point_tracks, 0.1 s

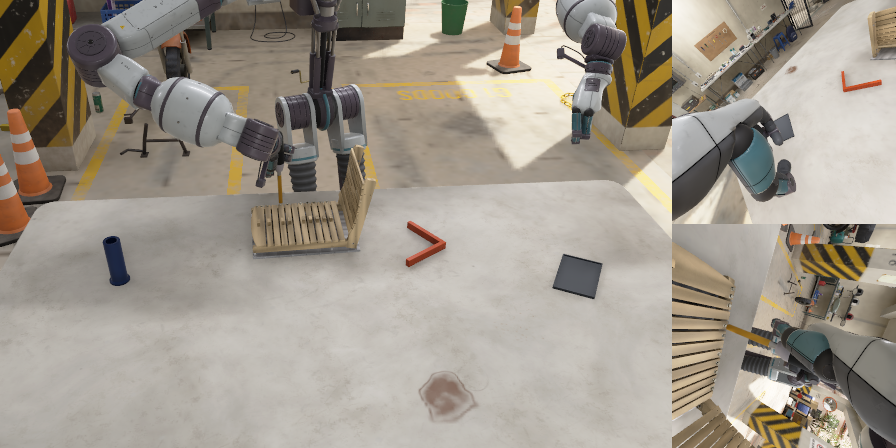R -97 -180 1756, 74 11 66, -63 -24 74, 0, tips 86 117 97, 31 58 100, 7 49 86. L 622 -219 1687, 0 84 54, 32 -51 80, 16, tips 24 -33 133, 26 -84 135, 9 -55 93. Base. Camera 966, 0 -84 -54
0: (262.8, 148.0, 1.676)
1: (301.3, 156.8, 1.748)
2: (296.9, 155.5, 1.763)
3: (0.086, 0.117, 0.097)
4: (0.031, 0.058, 0.100)
5: (0.007, 0.049, 0.086)
10: (584.5, 94.8, 1.622)
11: (575.2, 135.8, 1.702)
12: (574.8, 141.5, 1.673)
13: (0.024, -0.033, 0.133)
14: (0.026, -0.084, 0.135)
15: (0.009, -0.055, 0.093)
base: (0.000, 0.000, 0.000)

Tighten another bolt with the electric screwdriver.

0: (262.8, 147.9, 1.675)
1: (301.2, 157.0, 1.747)
2: (296.9, 155.8, 1.762)
3: (0.083, 0.118, 0.098)
4: (0.031, 0.058, 0.096)
5: (0.007, 0.051, 0.081)
10: (584.5, 94.8, 1.623)
11: (575.2, 135.9, 1.702)
12: (574.8, 141.6, 1.673)
15: (0.009, -0.054, 0.093)
